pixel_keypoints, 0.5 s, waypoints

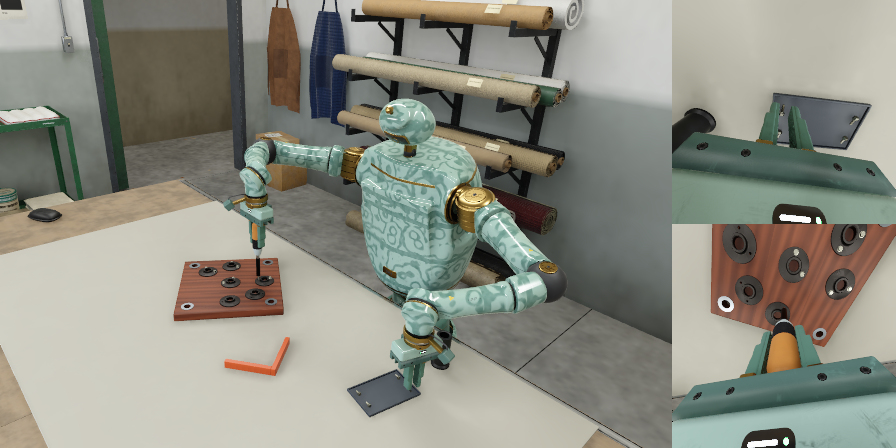R -240 52 1547, -4 91 41, -66 -33 67, 31. L 180 373 1194, -4 91 42, -91 14 -39, 15. Base. Camera 863, 4 -91 -42

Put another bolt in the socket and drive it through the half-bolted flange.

R420471500423526506420522493 L580672500569737500581731500 B500500500
